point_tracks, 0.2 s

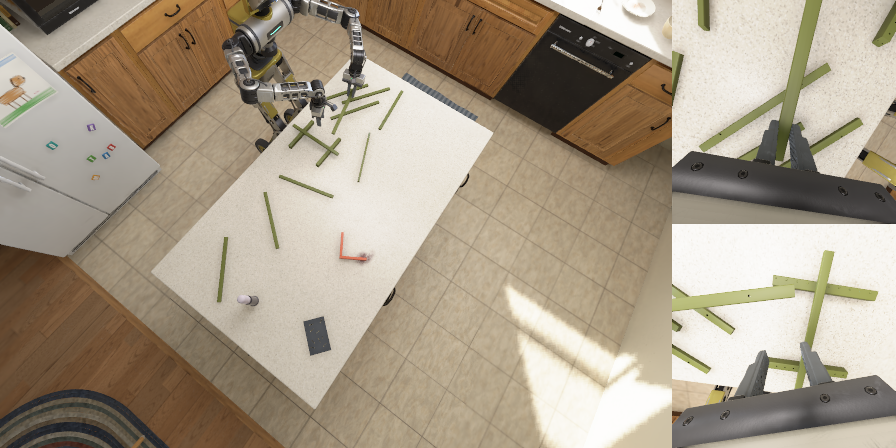R -80 -540 1452, 3 31 95, -25 92 -29, 44. L 82 -718 1550, -12 48 87, -93 -36 7, 17. Base. Camera 1364, 4 -30 -95
0: (317.7, 102.3, 1.338)
1: (321.3, 113.9, 1.461)
2: (318.0, 124.0, 1.442)
10: (353.6, 72.9, 1.446)
11: (346.7, 92.3, 1.552)
12: (352.9, 94.4, 1.549)
base: (0.000, 0.000, 0.000)

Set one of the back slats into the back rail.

0: (319.8, 91.9, 1.313)
1: (322.6, 104.1, 1.437)
2: (322.4, 114.6, 1.418)
10: (355.1, 75.4, 1.431)
11: (348.6, 94.5, 1.538)
12: (351.6, 96.3, 1.535)
